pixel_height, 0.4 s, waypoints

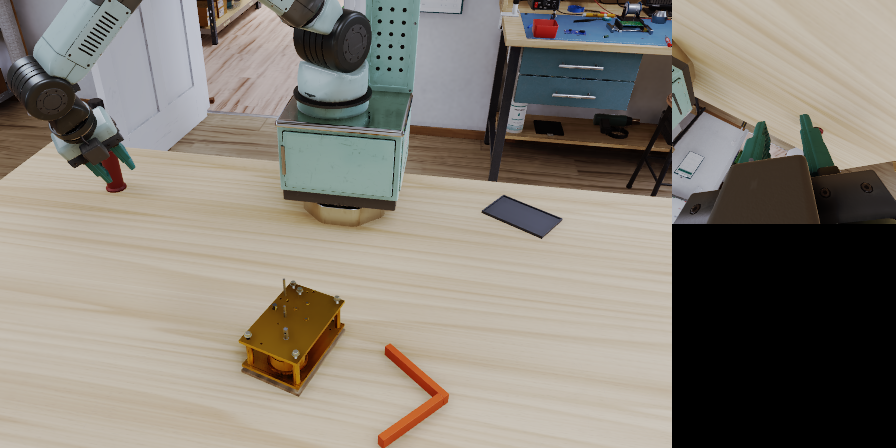R -397 506 926, 16 86 49, -85 37 -38, 37. Camera 719, 0 56 83, 100 0 0

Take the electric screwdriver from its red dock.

R092135232474520503509
